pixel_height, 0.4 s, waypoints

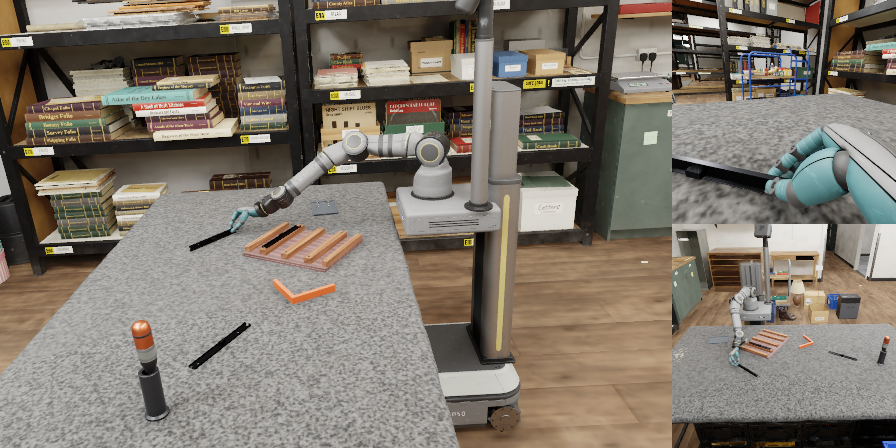R -411 727 1876, -59 69 -42, -69 -15 71, 0, tips 13 33 104, 18 44 105, 3 49 105. Base. Camera 743, -2 36 93, 100 6 0

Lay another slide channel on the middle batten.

R269215016499500500499t500503499i500497499m500500500
